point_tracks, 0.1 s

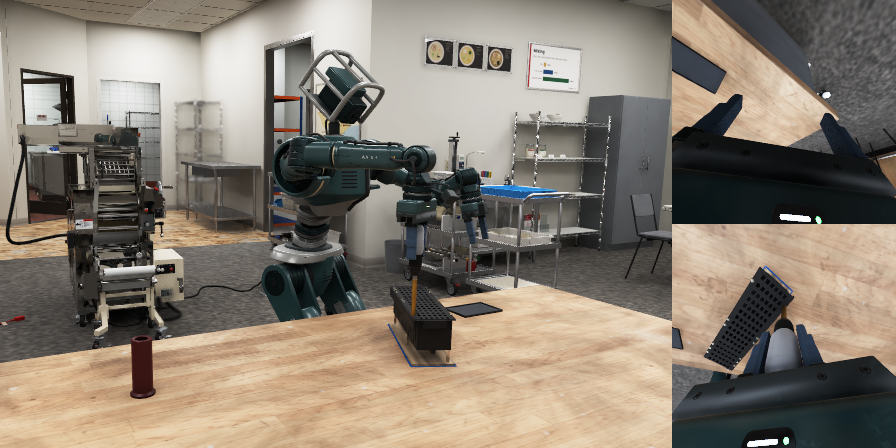R 179 64 1344, -2 99 14, -53 10 -84, 35. L 482 47 2021, 20 98 0, 54 -11 84, 110. Base. Camera 502, 2 -99 -14
0: (416.9, 198.4, 1.327)
1: (419.8, 250.0, 1.367)
2: (409.5, 253.5, 1.321)
10: (471.0, 201.9, 2.021)
11: (484.5, 234.5, 2.075)
12: (471.4, 239.4, 1.967)
base: (0.000, 0.000, 0.000)

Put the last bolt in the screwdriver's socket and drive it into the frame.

0: (416.6, 200.9, 1.328)
1: (416.1, 253.5, 1.353)
2: (412.4, 254.8, 1.336)
10: (471.1, 202.0, 2.021)
11: (484.6, 234.5, 2.075)
12: (471.5, 239.4, 1.966)
base: (0.000, 0.000, -0.001)
